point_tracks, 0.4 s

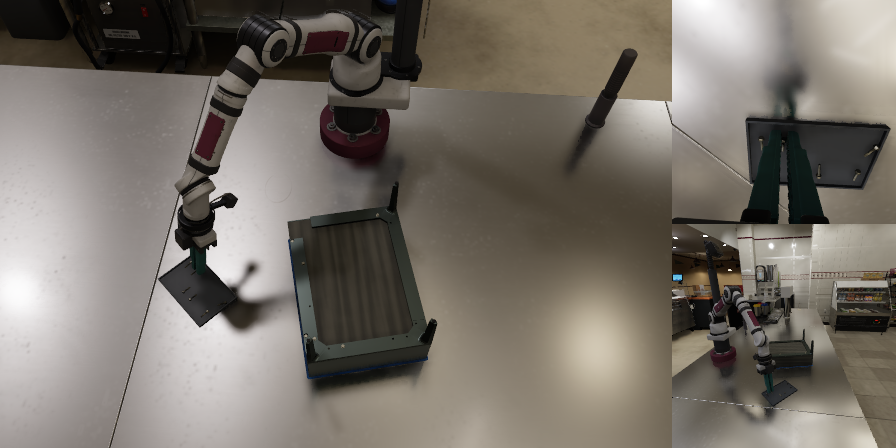R -289 89 1240, -15 64 75, 66 63 -41, 6. Camera 1108, 0 -54 -84
0: (196.1, 229.2, 1.150)
1: (194.1, 261.2, 1.245)
2: (201.0, 269.4, 1.235)

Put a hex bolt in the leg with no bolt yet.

0: (196.0, 224.2, 1.128)
1: (196.0, 258.2, 1.223)
2: (201.3, 264.6, 1.215)
